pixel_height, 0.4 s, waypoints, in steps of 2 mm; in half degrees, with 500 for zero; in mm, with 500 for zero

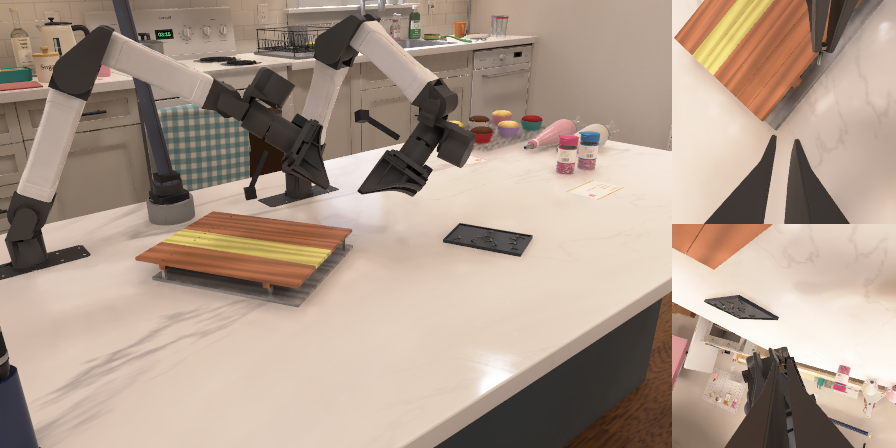R -35 342 1073, 83 56 2, -33 45 83, 6. L 45 351 1071, -57 61 -55, -18 55 81, 12. Camera 1209, -1 37 93, 100 3 0

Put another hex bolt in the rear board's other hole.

R282189426516506534494 L394197419501519458496
